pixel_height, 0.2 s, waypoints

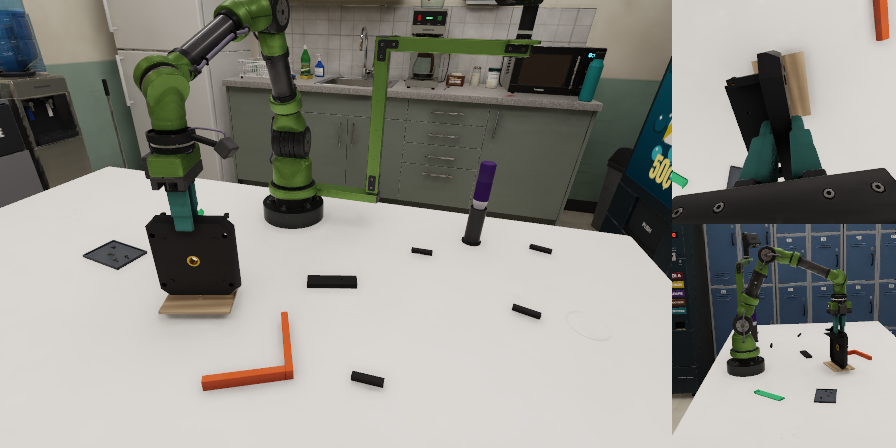R -245 288 551, 0 100 0, 3 0 -100, 18. Camera 468, 1 47 89, 100 -3 0

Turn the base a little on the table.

R183220180500516500483
